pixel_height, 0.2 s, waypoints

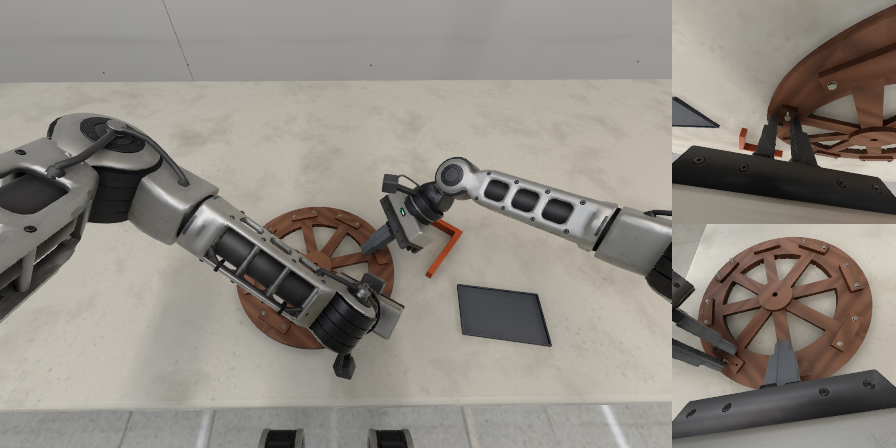R 64 503 321, -65 74 -15, -23 0 97, 0. L 70 514 225, 30 82 49, -85 0 52, 18. Base. Head 0 53. Camera 542, 0 80 60, 100 0 0

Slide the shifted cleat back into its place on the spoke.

R368247039500500500501 L374295027500500500515 B500500500 E500500
